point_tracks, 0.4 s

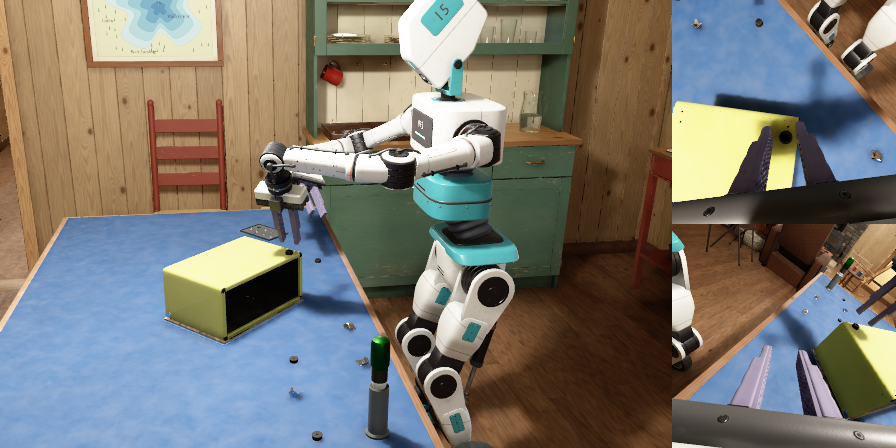R -59 -39 2123, 31 72 -63, -79 -17 -58, 34. L -124 36 1839, 11 77 63, 94 13 -31, 31. Base. Camera 829, 1 -95 -33
0: (305.2, 184.1, 2.198)
1: (323.0, 212.1, 2.139)
2: (308.9, 208.9, 2.108)
10: (281.9, 201.1, 1.763)
11: (297.6, 237.8, 1.831)
12: (280.0, 235.3, 1.847)
base: (0.000, 0.000, 0.000)

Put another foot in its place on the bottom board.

0: (307.7, 197.0, 2.171)
1: (325.6, 231.9, 2.173)
2: (309.7, 234.3, 2.132)
10: (281.8, 200.9, 1.763)
11: (297.6, 237.6, 1.831)
12: (280.0, 235.1, 1.847)
